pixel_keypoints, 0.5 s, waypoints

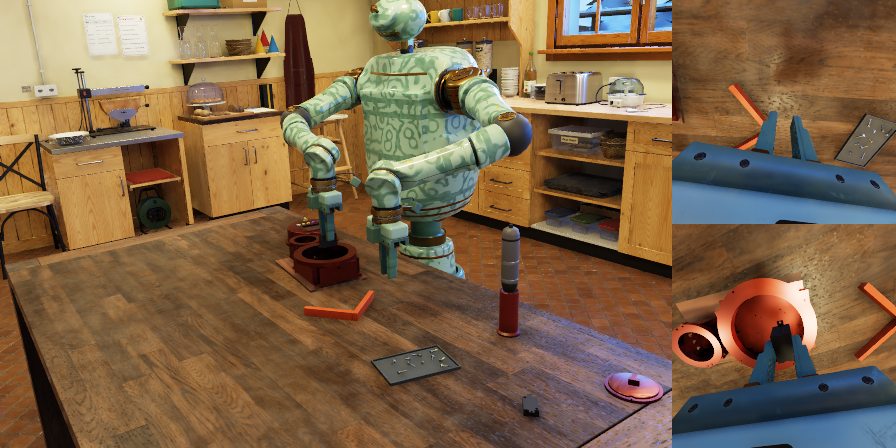R -23 27 1604, 6 96 28, 44 23 -87, 23. L 120 106 1385, 6 95 29, 40 25 -88, 20. Base. Camera 615, -6 -96 -29

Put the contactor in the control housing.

R487453502489517496492520509 L549493501556572500547564500 B500500500
